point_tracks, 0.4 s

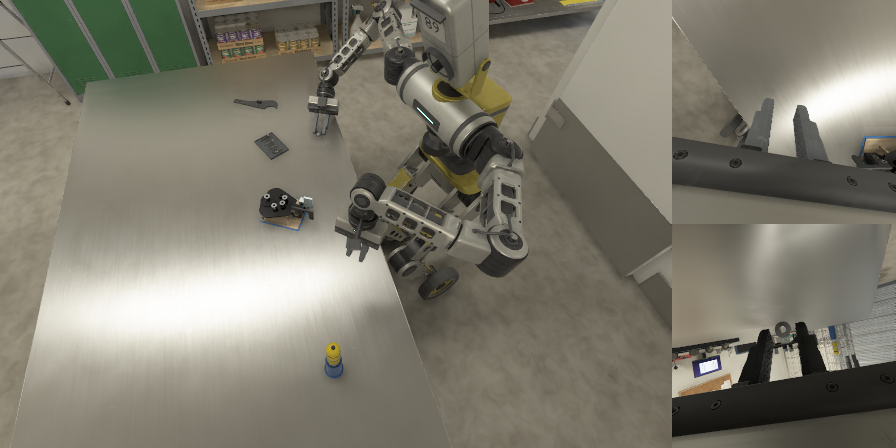R -62 -347 1386, -17 98 -5, 98 16 -11, 26. L 50 74 923, -8 67 73, -88 -39 26, 23. Base. Camera 1743, 0 -55 -83
0: (323.8, 98.6, 1.392)
1: (312.3, 129.0, 1.389)
2: (324.4, 130.6, 1.384)
10: (361.4, 219.8, 0.835)
11: (347.2, 249.2, 0.928)
12: (363.0, 256.3, 0.917)
base: (0.000, 0.000, 0.000)

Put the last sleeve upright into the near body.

0: (324.0, 99.3, 1.395)
1: (312.5, 129.6, 1.391)
2: (324.6, 131.2, 1.386)
10: (361.2, 219.7, 0.834)
11: (347.1, 249.1, 0.928)
12: (362.8, 256.3, 0.917)
